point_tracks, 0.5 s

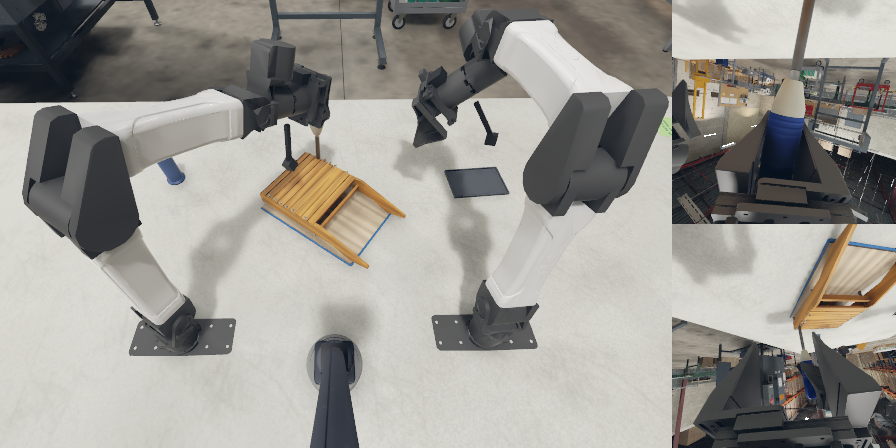R 188 -203 677, -63 26 74, -27 81 -52, 70. L -37 -249 687, 49 -43 76, -84 -46 28, 37. Camera 1392, 0 -55 -84
0: (471.3, 101.8, 0.589)
1: (422.2, 118.8, 0.700)
2: (417.0, 145.3, 0.654)
10: (286.0, 121.6, 0.596)
11: (308.4, 107.9, 0.695)
12: (329.2, 117.0, 0.679)

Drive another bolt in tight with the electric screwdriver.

0: (471.2, 101.7, 0.589)
1: (422.2, 118.8, 0.701)
2: (417.0, 145.3, 0.654)
10: (285.5, 120.7, 0.593)
11: (309.9, 107.5, 0.690)
12: (327.0, 114.9, 0.677)
